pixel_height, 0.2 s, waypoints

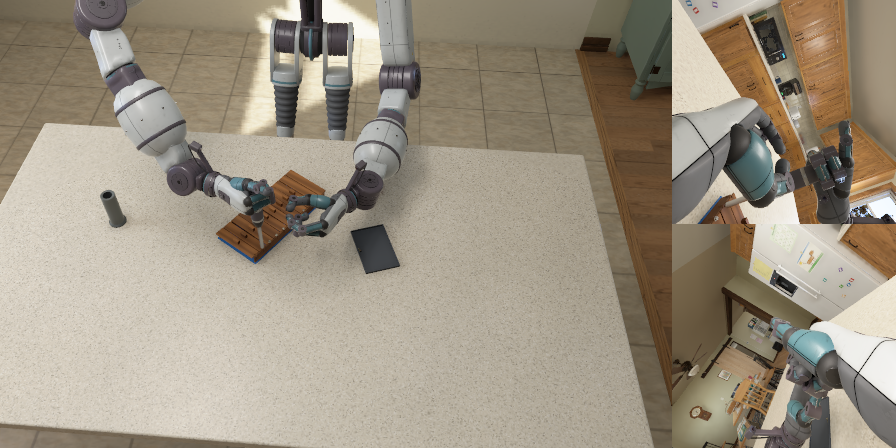R -118 1126 1037, 96 -3 27, 27 4 -96, 0, tips 85 117 98, 32 44 79, 7 43 72. L -116 1195 1008, -98 -20 -6, -5 -6 100, 1, tips 24 -43 133, 27 -74 136, 8 -54 93. Base. Camera 1376, 1 77 63, 100 -1 0

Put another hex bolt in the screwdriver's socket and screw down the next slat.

R283185250500500500500t499501500i500502496m500504497 L284212182500500500501t500500500i500500500m500500500 B500500500
